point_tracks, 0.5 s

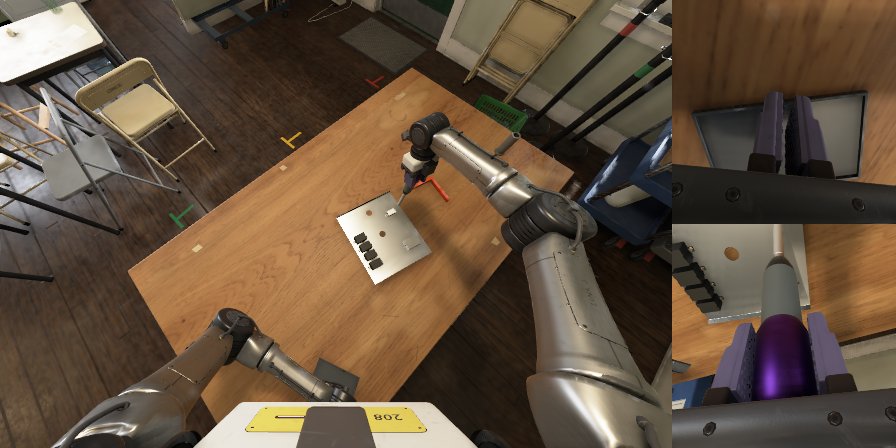R 254 -145 720, 9 54 84, 88 -43 19, 36. L -26 548 692, -18 55 81, -77 -60 23, 7. Base. Head 0 69. Camera 882, 0 -36 -93
0: (423.1, 147.1, 0.619)
1: (406.9, 181.4, 0.714)
2: (421.2, 174.5, 0.725)
10: (333.3, 404.6, 0.594)
11: (323.2, 396.9, 0.695)
12: (329.9, 403.8, 0.689)
base: (0.000, 0.000, 0.000)
head: (0.002, 1.200)

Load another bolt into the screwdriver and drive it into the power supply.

0: (423.2, 146.8, 0.618)
1: (411.6, 178.9, 0.717)
2: (416.7, 176.5, 0.721)
10: (335.0, 400.5, 0.604)
11: (322.8, 396.3, 0.700)
12: (329.8, 403.5, 0.693)
